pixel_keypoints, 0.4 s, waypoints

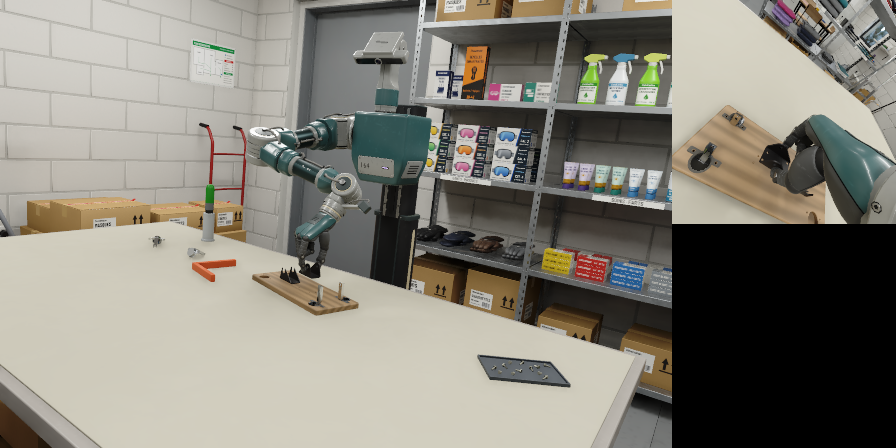R -65 108 1314, -10 98 19, -79 4 -61, 15, tips 15 25 124, 15 66 126, 7 45 63, -10 43 56, -22 42 51. Base. Camera 420, 9 -98 -18

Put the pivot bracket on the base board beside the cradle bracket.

R477507501476575498470576505t500511497i501490497r500500500l500500500 B500499500
